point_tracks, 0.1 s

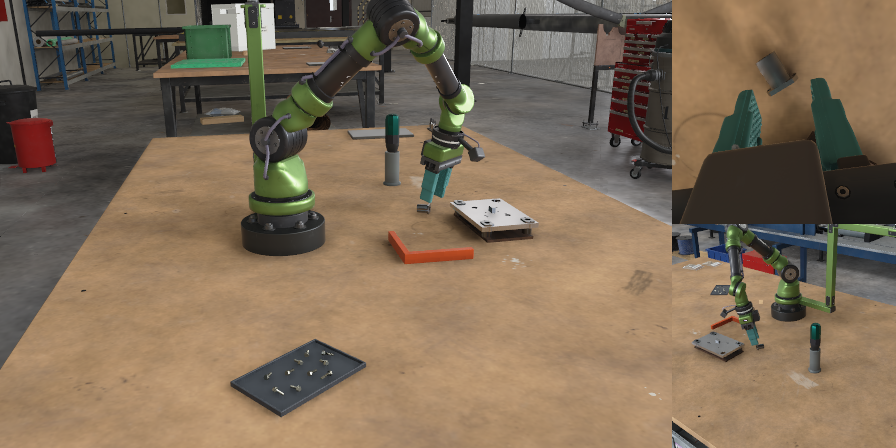R 219 -70 1432, -16 87 46, 65 -26 72, 40. Camera 1199, -2 -95 -32
0: (444.4, 143.0, 1.377)
1: (424.6, 195.3, 1.411)
2: (438.8, 189.4, 1.454)

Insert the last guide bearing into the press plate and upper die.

0: (448.1, 143.3, 1.380)
1: (428.3, 196.1, 1.407)
2: (438.1, 189.6, 1.456)
